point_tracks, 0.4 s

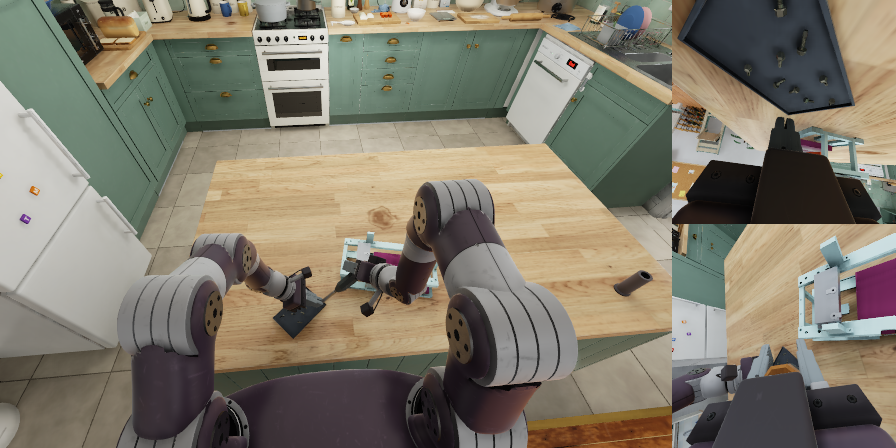R 50 125 824, -48 -4 88, 83 31 47, 35. L -60 247 909, 65 45 61, -8 -76 65, 2. Base. Camera 895, 0 -65 -76
0: (377.9, 275.0, 0.718)
1: (344.5, 264.2, 0.811)
2: (360.1, 268.8, 0.837)
10: (287.7, 289.2, 0.836)
11: (316.0, 298.0, 0.916)
12: (316.3, 304.3, 0.902)
base: (0.000, 0.000, 0.000)

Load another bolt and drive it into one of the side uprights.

0: (378.1, 274.7, 0.717)
1: (345.9, 264.3, 0.812)
2: (358.6, 268.1, 0.833)
10: (287.6, 289.3, 0.836)
11: (316.0, 295.8, 0.921)
12: (316.5, 306.4, 0.898)
